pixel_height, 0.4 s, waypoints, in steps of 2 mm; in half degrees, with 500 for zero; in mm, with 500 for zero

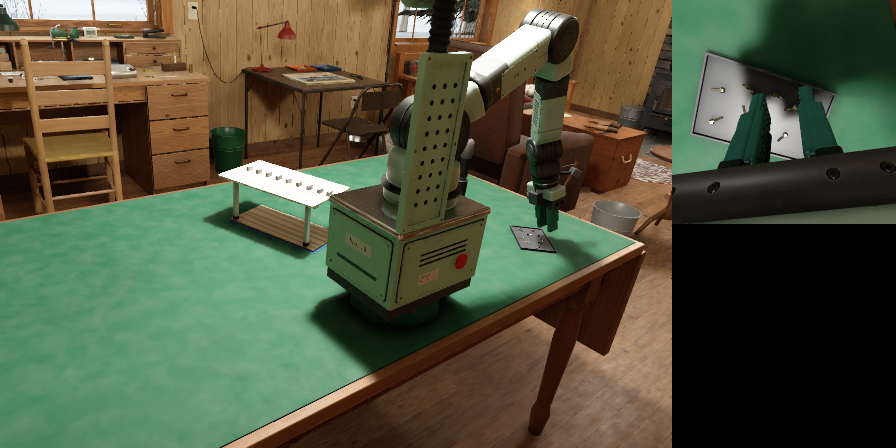R 634 573 1318, 29 96 2, 38 -10 -92, 28. Camera 1392, 3 42 90, 100 -8 0

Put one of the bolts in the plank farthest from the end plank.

R546222410507442506500
